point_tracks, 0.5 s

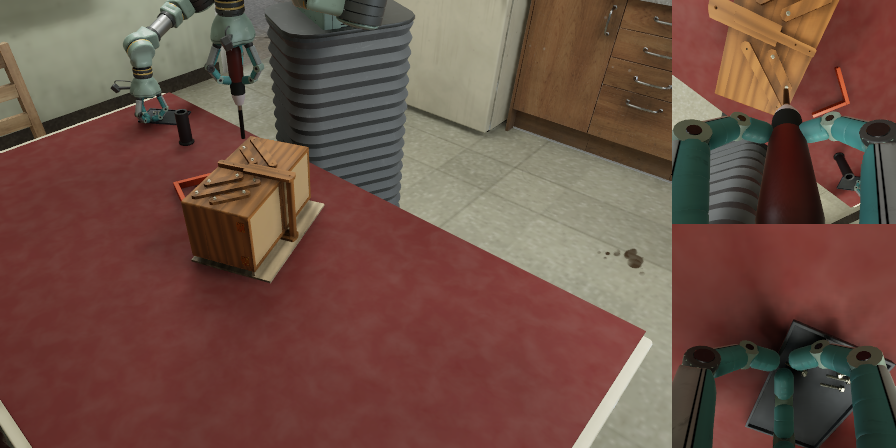R -615 -340 1808, -3 85 53, 29 -50 82, 11, tips 0 -13 132, 12 7 132, -12 7 133. L -217 -316 1215, 0 80 59, -85 31 -42, 25, tips 0 23 132, 18 -9 132, -17 -9 132. Base. Camera 835, -1 -79 -61
0: (143.7, 84.5, 1.745)
1: (146.5, 121.8, 1.796)
2: (151.9, 118.6, 1.821)
3: (0.000, -0.013, 0.132)
4: (0.012, 0.007, 0.132)
5: (-0.012, 0.007, 0.133)
10: (231.2, 26.0, 1.144)
11: (228.1, 83.1, 1.205)
12: (246.9, 78.9, 1.224)
13: (0.000, 0.023, 0.132)
14: (0.018, -0.009, 0.132)
15: (-0.017, -0.009, 0.132)
base: (0.000, 0.000, 0.000)

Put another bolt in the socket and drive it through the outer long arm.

0: (144.5, 87.0, 1.751)
1: (147.5, 123.8, 1.803)
2: (152.2, 121.0, 1.825)
3: (0.000, -0.013, 0.131)
4: (0.009, 0.005, 0.130)
5: (-0.008, 0.004, 0.130)
10: (231.1, 25.3, 1.143)
11: (231.1, 81.8, 1.208)
12: (243.8, 79.0, 1.221)
13: (0.000, 0.007, 0.121)
14: (-0.001, 0.005, 0.114)
15: (-0.002, 0.000, 0.121)
